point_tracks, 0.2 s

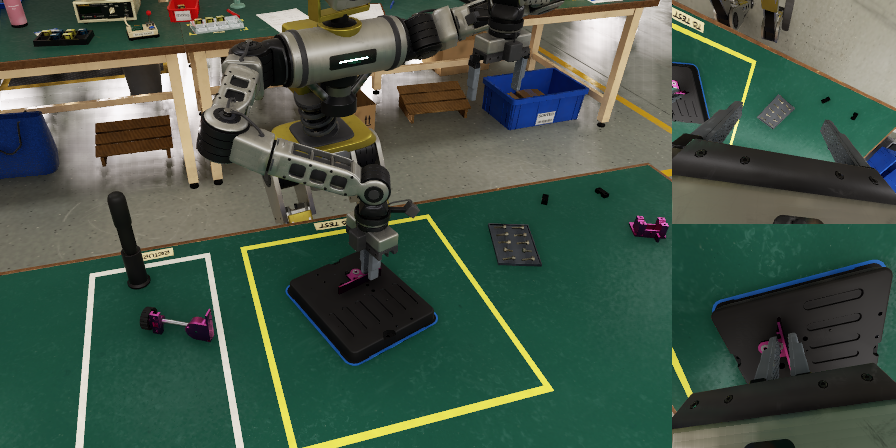R 70 95 1191, 0 80 59, 55 50 -67, 14. L 345 -294 1260, 0 80 60, 90 -26 35, 110. Base. Camera 841, 0 -80 -60
0: (371.0, 222.3, 1.120)
1: (363.9, 264.7, 1.202)
2: (373.6, 273.7, 1.180)
10: (502.8, 33.1, 1.189)
11: (516.7, 82.8, 1.283)
12: (468.9, 93.5, 1.237)
base: (0.000, 0.000, 0.000)

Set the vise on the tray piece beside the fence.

0: (366.2, 214.5, 1.105)
1: (359.4, 257.9, 1.187)
2: (369.2, 266.9, 1.165)
10: (502.6, 33.2, 1.189)
11: (516.5, 82.9, 1.283)
12: (468.8, 93.6, 1.237)
